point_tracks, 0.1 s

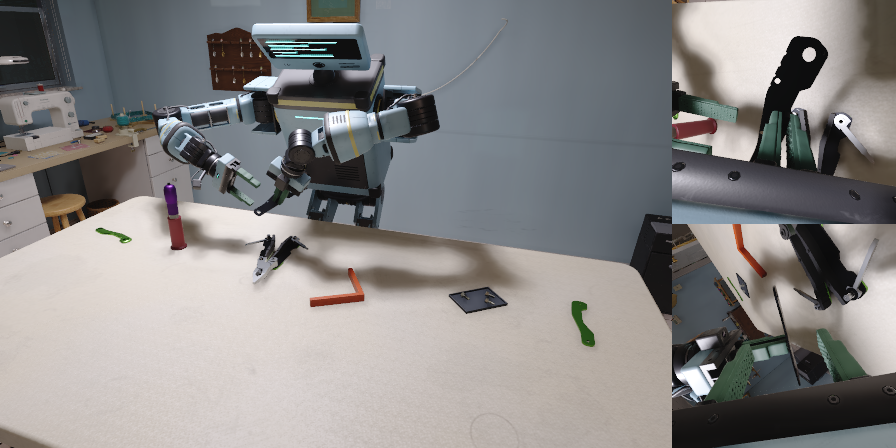R -244 -91 1280, 81 58 -7, -37 60 71, 70. L -168 -74 1287, -37 60 70, 82 57 -5, 7. Base. Camera 601, 0 -91 -40
0: (218.6, 168.3, 1.288)
1: (255.0, 181.6, 1.248)
2: (247.7, 201.7, 1.312)
10: (290.2, 169.4, 1.203)
11: (281.6, 200.2, 1.286)
12: (274.1, 195.0, 1.288)
base: (0.000, 0.000, 0.000)

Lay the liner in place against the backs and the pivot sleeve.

0: (218.6, 168.5, 1.288)
1: (255.2, 181.4, 1.247)
2: (247.6, 202.2, 1.315)
10: (290.6, 169.2, 1.201)
11: (281.2, 199.7, 1.285)
12: (275.6, 195.9, 1.286)
